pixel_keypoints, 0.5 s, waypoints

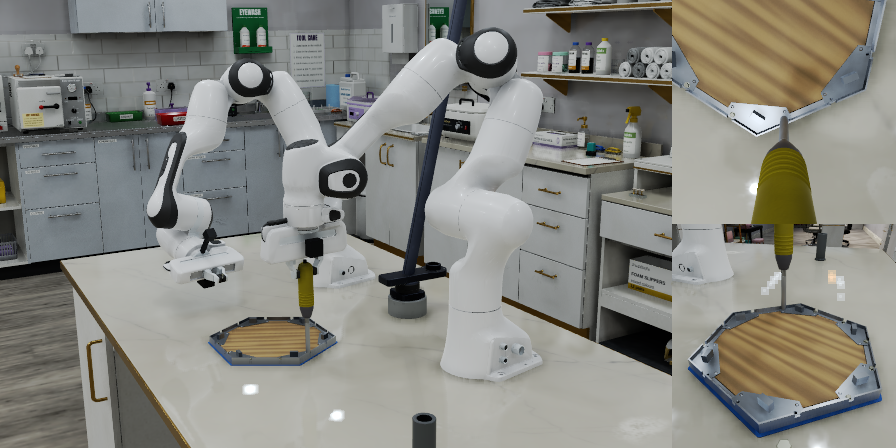R -296 138 2039, 62 41 -67, -77 16 -62, 2. L -68 103 1748, 1 97 25, 84 -14 53, 34. Camera 707, -2 -97 -23

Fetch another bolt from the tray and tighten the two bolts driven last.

R360548500387578499381580501 L467489500477565499459572501
